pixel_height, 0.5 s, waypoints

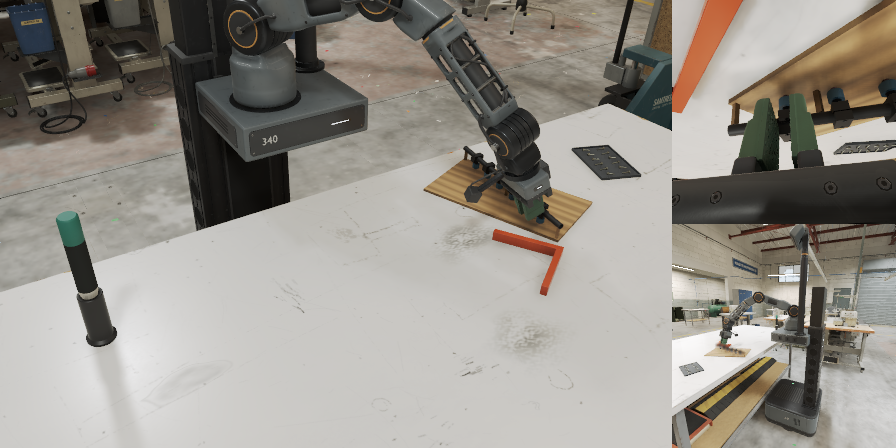R 377 683 1048, 36 92 13, -36 0 93, 13. Base. Camera 732, 0 57 82, 100 1 0

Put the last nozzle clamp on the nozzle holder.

R529209044500500500487 B500500500
